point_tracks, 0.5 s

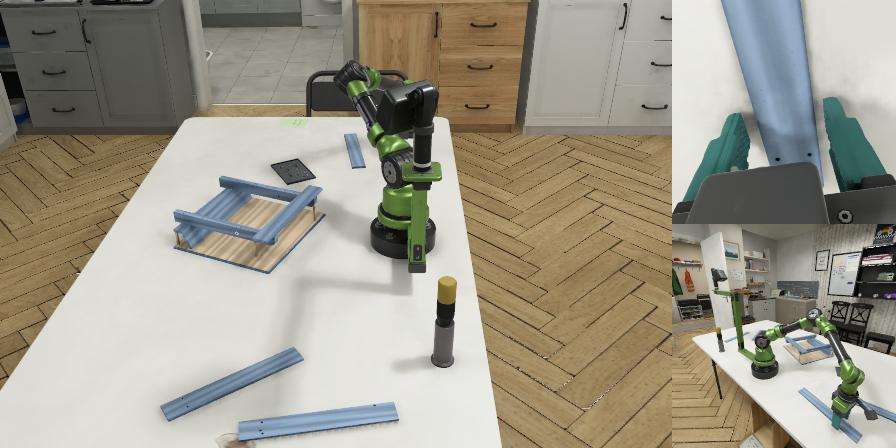R 221 -218 2174, 3 86 52, -97 -10 21, 58. Camera 971, -3 -85 -52
0: (404.6, 120.4, 2.111)
1: (415.8, 156.2, 2.165)
2: (391.7, 154.3, 2.182)

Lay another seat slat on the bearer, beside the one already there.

0: (404.5, 121.5, 2.115)
1: (409.4, 156.7, 2.173)
2: (397.7, 155.8, 2.181)
